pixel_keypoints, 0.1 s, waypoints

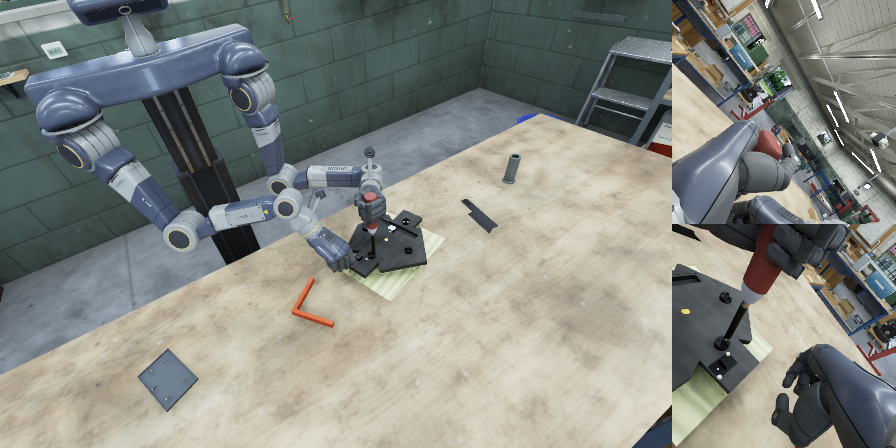R 10 117 919, 12 72 69, 87 26 -43, 1, tips 18 35 106, 18 59 108, 6 44 74, -10 40 66, -21 39 60. L 47 -28 822, -70 45 -56, -71 -34 62, 0, tips 36 -63 102, 20 -35 72, 5 -34 71, -9 -31 65, -22 -30 63. Base. Camera 829, -12 -72 -68

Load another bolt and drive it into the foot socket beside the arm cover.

R496516499497557501507563497t500499500i500499500m500500500r500501499l500500500 L546455501513480503521485498t498498499i501491484m500488488r499488488l501490485 B501501500
